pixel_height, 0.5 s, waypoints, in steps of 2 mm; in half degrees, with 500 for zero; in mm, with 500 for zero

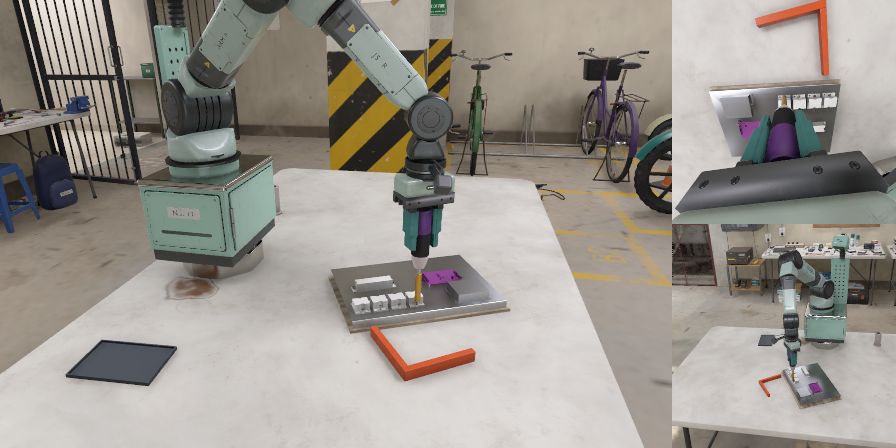R 146 348 776, -1 100 0, -95 -1 -32, 33. Camera 1271, -1 37 93, 100 2 0

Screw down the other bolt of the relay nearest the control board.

R420240460500500500467
